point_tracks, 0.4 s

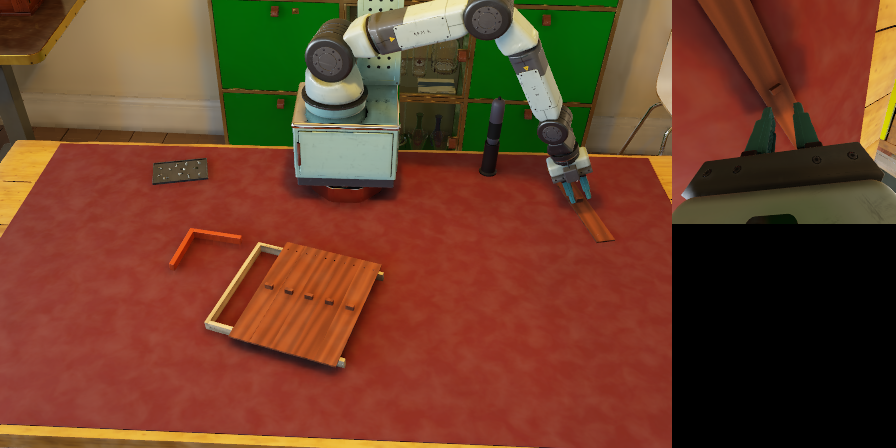R 612 -74 1767, 45 71 54, 89 -28 -36, 28. Camera 1129, -1 -77 -64
0: (565.7, 156.9, 1.702)
1: (568.9, 196.1, 1.775)
2: (588.2, 190.5, 1.758)

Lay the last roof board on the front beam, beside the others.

0: (578.2, 146.5, 1.710)
1: (571.3, 187.8, 1.785)
2: (589.9, 190.5, 1.755)
